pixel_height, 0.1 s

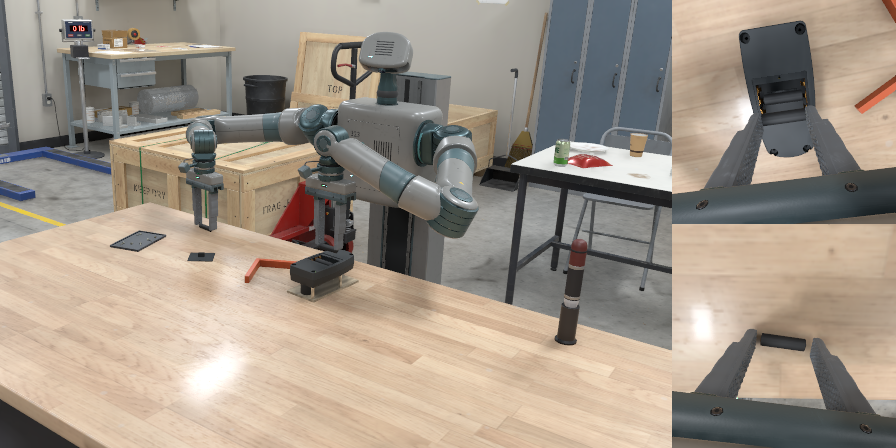R -384 708 2130, 0 100 0, -73 0 68, 64. L 3 610 1717, 1 100 -2, -77 2 64, 51. Camera 730, 1 31 95, 100 -3 0

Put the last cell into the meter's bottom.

R204222022500500500480 L328241120500500500493
